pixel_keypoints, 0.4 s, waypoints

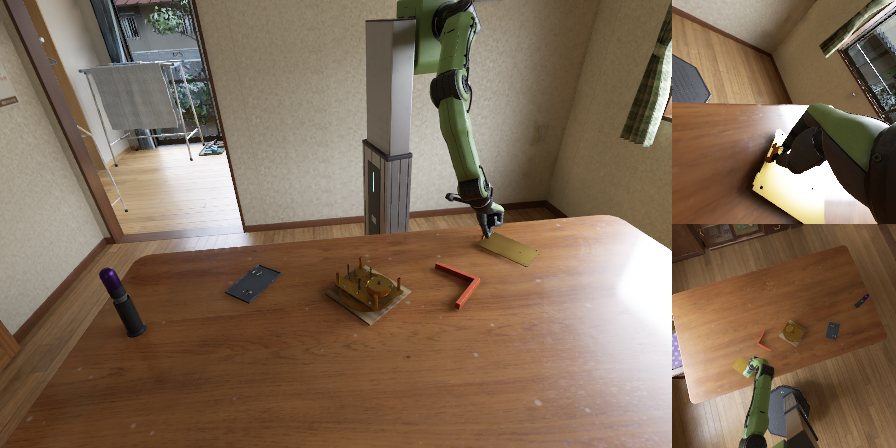R 506 33 1166, 20 92 35, 74 -37 56, 0, tips 16 42 123, 17 52 124, 7 45 63, -10 43 56. Base. Camera 1440, -6 -86 -51

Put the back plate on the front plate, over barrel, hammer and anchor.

R650461504648513508652510507t500507497i501492497m500500500r500500500 B500500501
